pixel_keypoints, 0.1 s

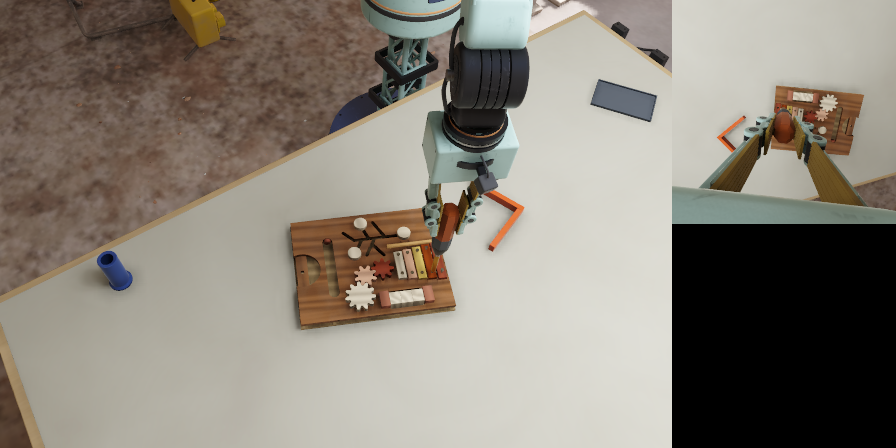R 196 -5 1049, 0 55 84, -100 8 -5, 33. Base. Camera 1103, -1 -55 -83

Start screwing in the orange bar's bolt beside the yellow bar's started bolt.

R621431499615493498603494500 B500500500
